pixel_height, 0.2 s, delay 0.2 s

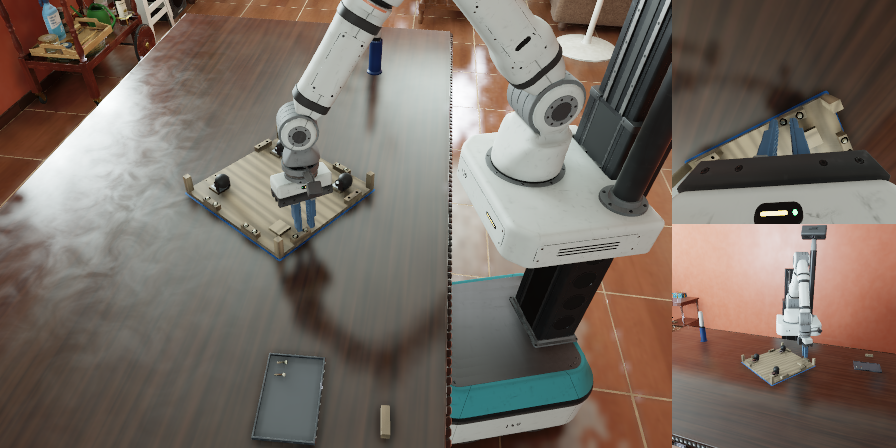R -63 732 787, 2 100 -5, -91 0 -42, 16. Base. Camera 776, 0 68 73, 100 0 0

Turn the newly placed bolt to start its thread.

R304222045505514502500 B500500500
